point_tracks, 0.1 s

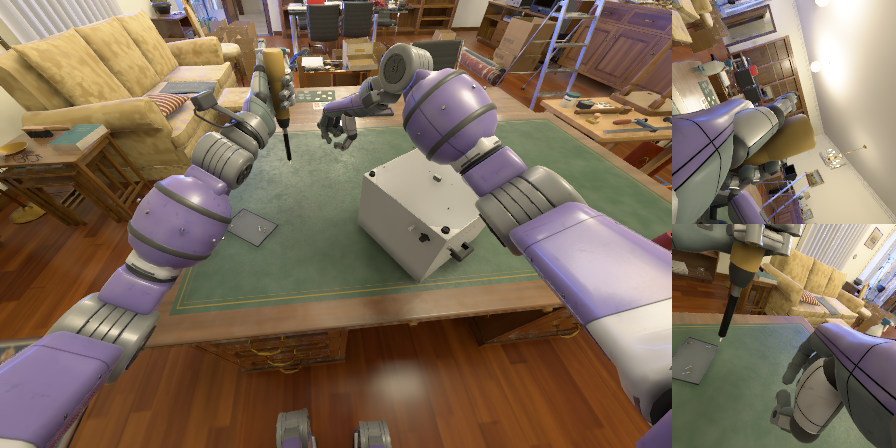R -8 -189 547, -21 64 74, -73 -60 32, 2, tips 18 35 107, 18 59 108, 7 43 74, -10 40 66. L -60 -279 408, 85 -53 0, 42 67 -61, 0, tips 65 -96 79, 21 -31 79, 5 -27 63, -11 -28 55. Base. Head -5 50. Camera 549, 0 -64 -77
0: (343.1, 92.8, 0.458)
1: (335.0, 147.7, 0.543)
2: (328.6, 143.4, 0.550)
3: (0.018, 0.035, 0.107)
4: (0.018, 0.059, 0.108)
5: (0.007, 0.043, 0.074)
6: (-0.010, 0.040, 0.066)
10: (246.0, 104.4, 0.408)
11: (303.8, 71.1, 0.402)
12: (300.2, 68.3, 0.414)
13: (0.065, -0.096, 0.079)
14: (0.021, -0.031, 0.079)
15: (0.005, -0.027, 0.063)
16: (-0.011, -0.028, 0.055)
base: (0.000, 0.000, 0.000)
head: (-0.091, 0.880)

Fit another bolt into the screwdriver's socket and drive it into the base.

0: (343.0, 92.9, 0.459)
1: (334.9, 147.7, 0.544)
2: (328.5, 143.4, 0.550)
4: (0.019, 0.060, 0.108)
5: (0.007, 0.044, 0.074)
10: (245.7, 104.0, 0.407)
11: (303.8, 71.0, 0.402)
12: (300.2, 68.2, 0.414)
13: (0.064, -0.095, 0.080)
14: (0.021, -0.032, 0.073)
15: (0.005, -0.029, 0.061)
16: (-0.011, -0.030, 0.052)
base: (-0.009, -0.035, 0.000)
head: (-0.090, 0.879)
